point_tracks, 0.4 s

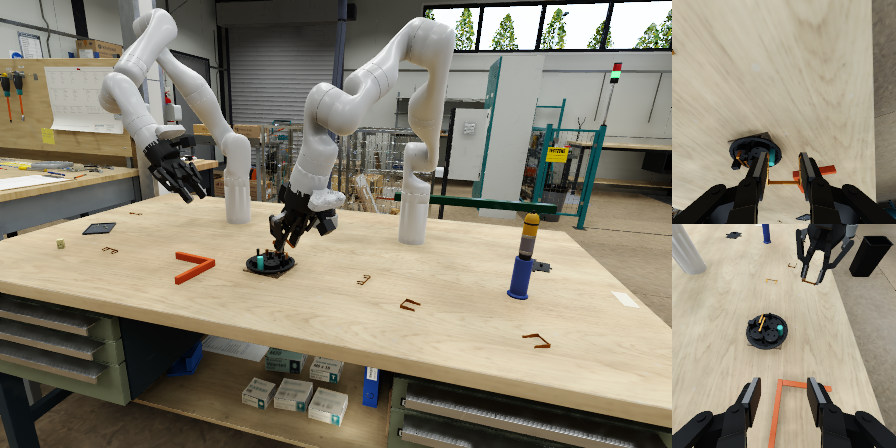R -370 -81 941, 59 80 7, -26 27 -93, 49. L -108 36 817, -34 78 53, -66 20 -73, 34. Camera 410, 3 -96 -29
0: (162.5, 153.7, 0.933)
1: (199.7, 189.2, 0.973)
2: (182.8, 194.3, 0.909)
10: (302.5, 194.9, 0.754)
11: (277.5, 241.8, 0.797)
12: (295.7, 236.1, 0.837)

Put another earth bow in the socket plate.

0: (173.9, 156.0, 0.883)
1: (216.1, 189.7, 0.918)
2: (199.5, 195.3, 0.854)
10: (294.6, 189.7, 0.782)
11: (263.9, 231.5, 0.819)
12: (275.5, 226.5, 0.857)
